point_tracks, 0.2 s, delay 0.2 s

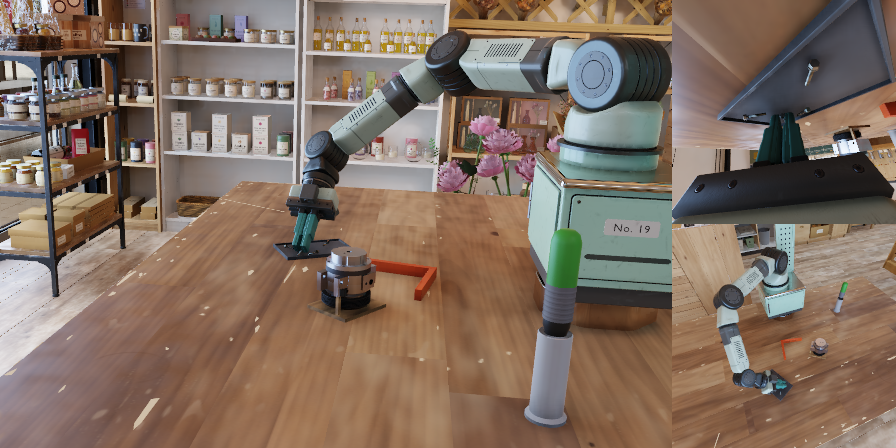R -69 39 1430, -22 86 -47, 96 10 -27, 6. Camera 430, 3 -97 -26
0: (314.6, 192.4, 1.486)
1: (294.2, 242.1, 1.434)
2: (306.6, 243.5, 1.427)

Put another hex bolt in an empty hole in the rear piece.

0: (314.8, 190.8, 1.484)
1: (294.9, 240.8, 1.432)
2: (306.8, 242.1, 1.425)
